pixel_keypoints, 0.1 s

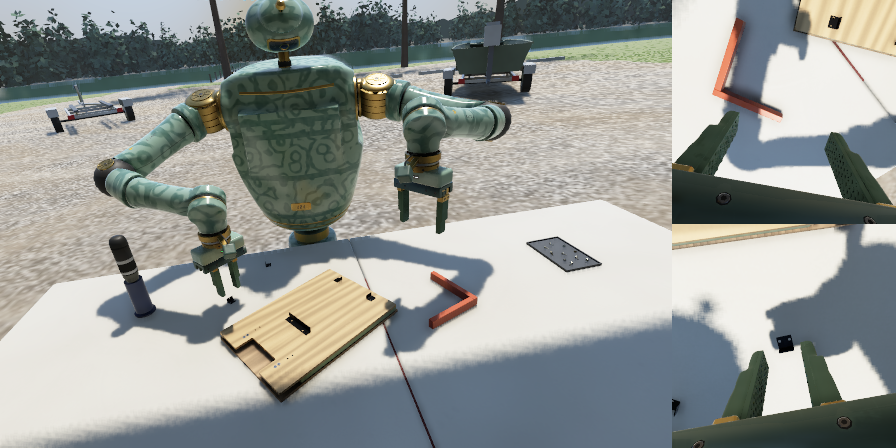R -256 149 867, 9 90 44, -66 38 -65, 32. L 183 -6 779, 9 89 44, -67 -27 69, 81. Base. Camera 534, -9 -90 -44

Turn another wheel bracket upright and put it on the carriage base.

R381529503
